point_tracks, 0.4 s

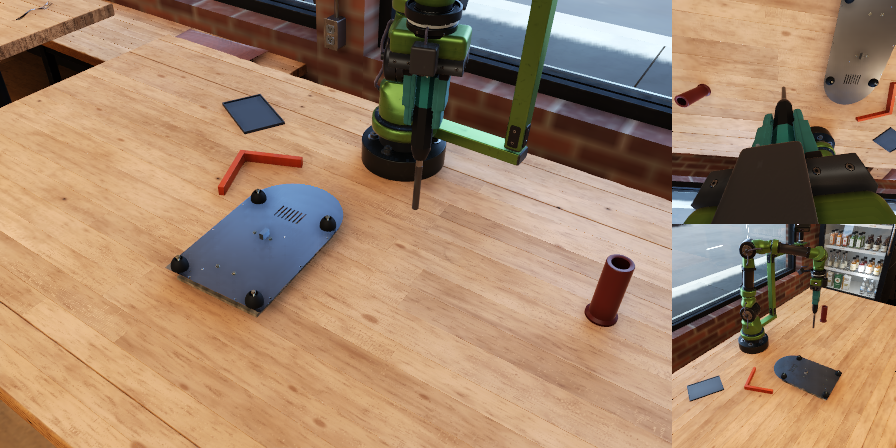R 120 -149 863, 0 78 63, -95 -19 24, 28. Camera 720, 0 -77 -63
0: (430.7, 28.4, 0.788)
1: (440.1, 116.4, 0.857)
2: (405.8, 111.1, 0.869)

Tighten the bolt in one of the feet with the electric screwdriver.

0: (359.7, 32.4, 0.826)
1: (364.8, 114.8, 0.900)
2: (351.1, 112.6, 0.905)
